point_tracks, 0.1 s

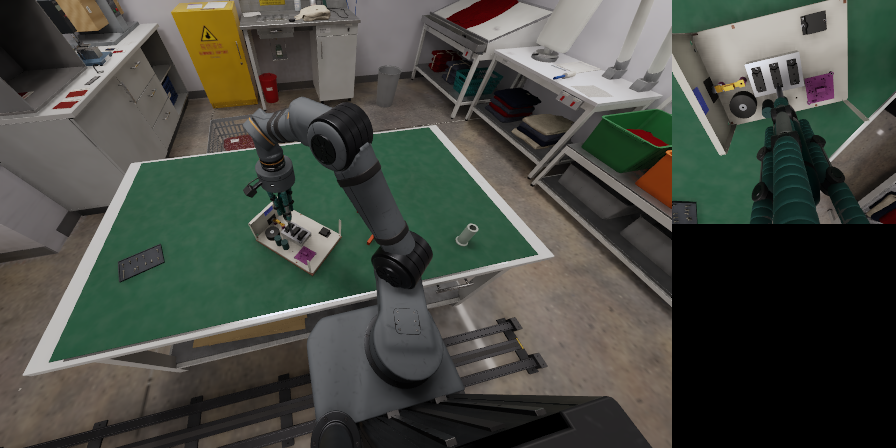R -168 -41 761, 0 61 80, 100 3 -2, 30. Base. Camera 772, 0 -60 -80
0: (278.4, 184.8, 0.666)
1: (278.2, 210.8, 0.762)
2: (292.7, 211.2, 0.761)
base: (0.000, 0.000, 0.000)

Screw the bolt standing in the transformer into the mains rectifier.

0: (278.4, 184.9, 0.666)
1: (282.4, 211.0, 0.762)
2: (288.4, 211.2, 0.761)
